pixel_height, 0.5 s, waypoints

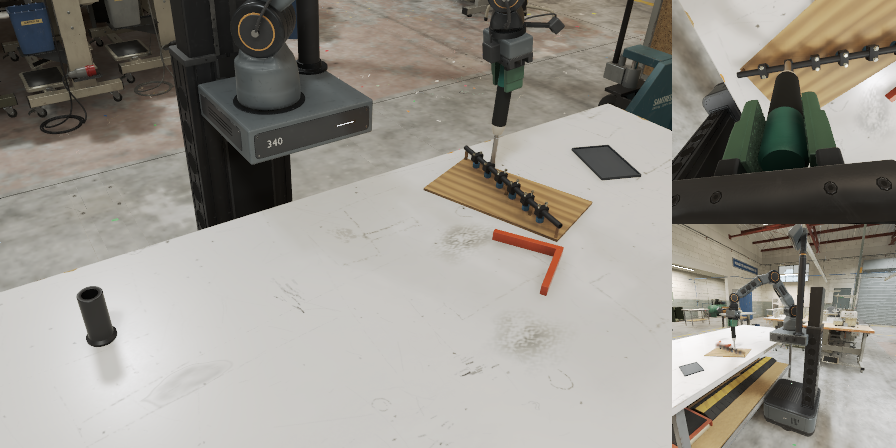R 348 498 1242, 16 98 7, 37 1 -93, 30. Base. Camera 732, 0 57 82, 100 1 0

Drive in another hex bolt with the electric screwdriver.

R506081231500500500470
